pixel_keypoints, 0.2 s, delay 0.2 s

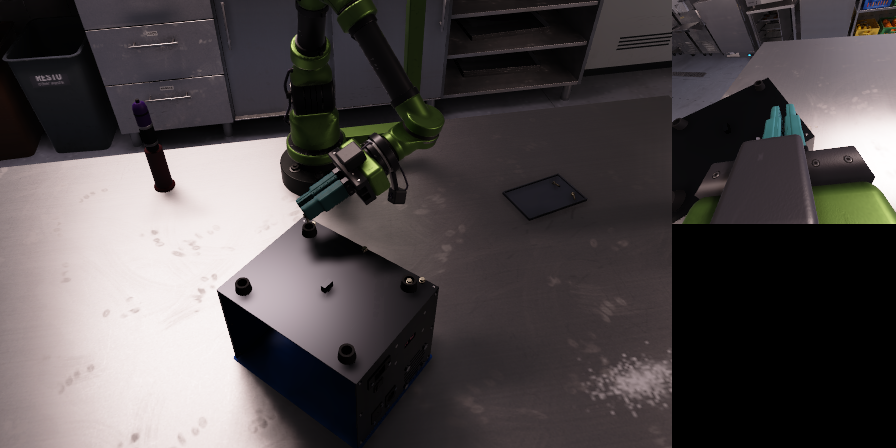R -43 -27 891, -81 58 -4, -46 -60 66, 8. Camera 1587, -4 -72 -69

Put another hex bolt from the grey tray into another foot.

R535414511477485514471475508
